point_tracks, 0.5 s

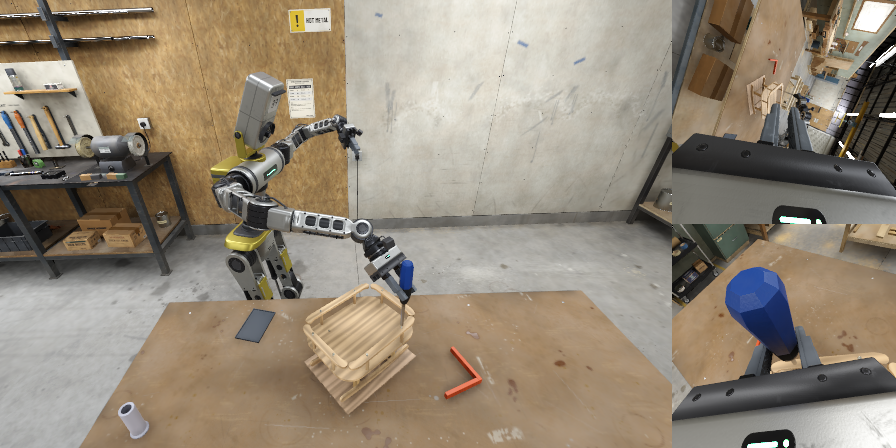R 193 184 867, 58 79 -19, -71 38 -60, 32. L 95 -336 1455, 38 77 -51, 13 -59 -80, 13. Base. Camera 944, -4 -86 -51
0: (379.2, 255.2, 0.889)
1: (411.6, 286.3, 0.882)
2: (400.6, 296.0, 0.851)
10: (345.4, 132.5, 1.515)
11: (356.6, 146.3, 1.441)
12: (355.2, 151.9, 1.468)
base: (0.000, 0.000, 0.000)

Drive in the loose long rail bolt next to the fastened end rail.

0: (379.4, 254.2, 0.889)
1: (410.8, 286.1, 0.879)
2: (401.9, 294.0, 0.854)
10: (345.4, 132.5, 1.515)
11: (356.6, 146.3, 1.441)
12: (355.3, 151.9, 1.467)
